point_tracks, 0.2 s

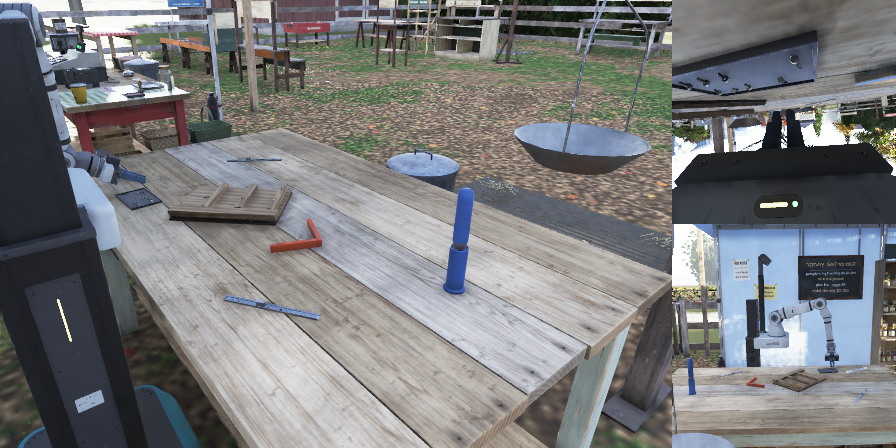R -624 -144 1501, 77 22 60, -49 -40 78, 6. Base. Camera 578, 0 -90 -44
0: (99.9, 167.1, 1.430)
1: (140.8, 179.3, 1.491)
2: (139.4, 176.6, 1.512)
base: (0.000, 0.000, 0.000)

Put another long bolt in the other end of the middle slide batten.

0: (107.5, 162.1, 1.437)
1: (147.7, 175.8, 1.485)
2: (147.5, 174.3, 1.502)
